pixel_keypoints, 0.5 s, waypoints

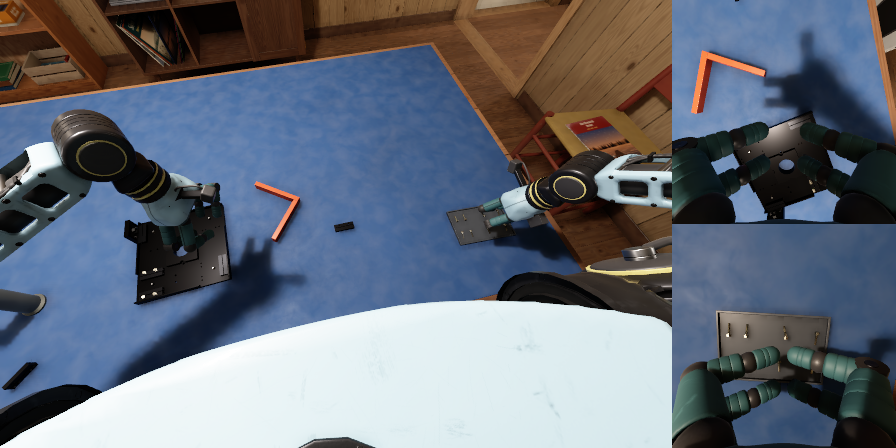R 390 -19 636, -6 26 96, 97 -22 12, 5, tips 19 -11 109, 19 11 109, -19 11 109, -19 -11 109. L -244 6 503, 20 45 87, -11 89 -44, 26, tips 19 21 109, 19 -21 109, -19 -21 109, -19 21 109. Base. Camera 1364, 0 -44 -90

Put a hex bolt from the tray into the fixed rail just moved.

R712463501668489504677487500t500500500i500500500m500500500r500500500 L326452501370517504377490498t500499500i500500500m500500500r500500500 B500500500
